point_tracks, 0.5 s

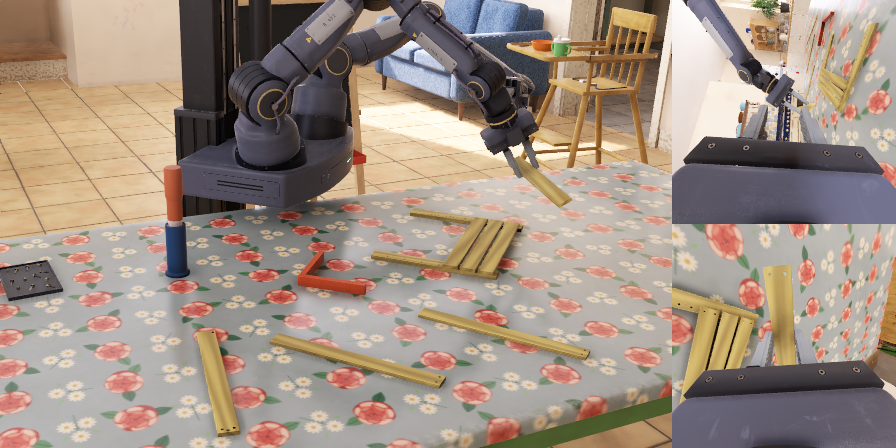R 419 -124 1870, 47 79 39, 87 -49 -5, 30. L 412 -282 2071, -33 33 -88, -3 93 36, 46. Base. Camera 1446, 2 -93 -36
0: (503.6, 120.9, 1.822)
1: (515.0, 172.1, 1.871)
2: (535.0, 160.8, 1.868)
10: (511.1, 97.4, 2.177)
11: (502.4, 120.5, 2.083)
12: (505.1, 94.0, 2.059)
base: (0.000, 0.000, 0.000)

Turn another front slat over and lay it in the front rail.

0: (474.5, 143.1, 1.821)
1: (469.0, 196.5, 1.865)
2: (487.8, 195.6, 1.855)
10: (511.1, 97.3, 2.177)
11: (502.4, 120.4, 2.083)
12: (505.0, 93.8, 2.059)
